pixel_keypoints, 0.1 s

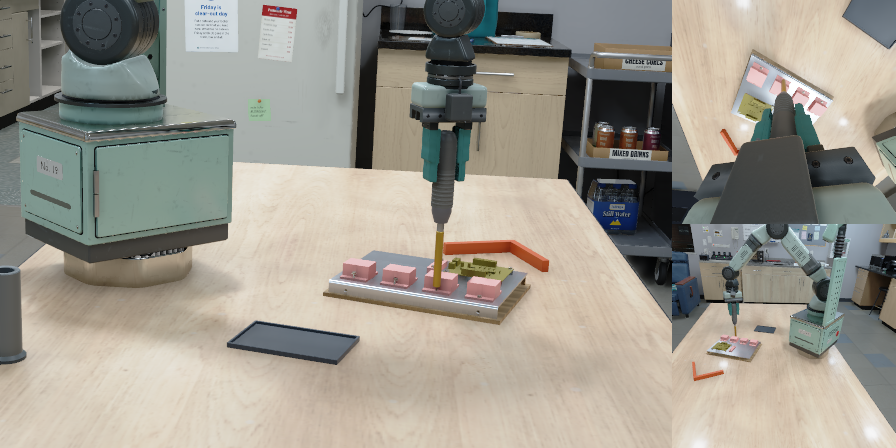R 151 -73 1563, -4 97 24, -95 4 -30, 31. Camera 502, 4 -97 -24

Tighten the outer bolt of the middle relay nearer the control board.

R612298501613426498599426504
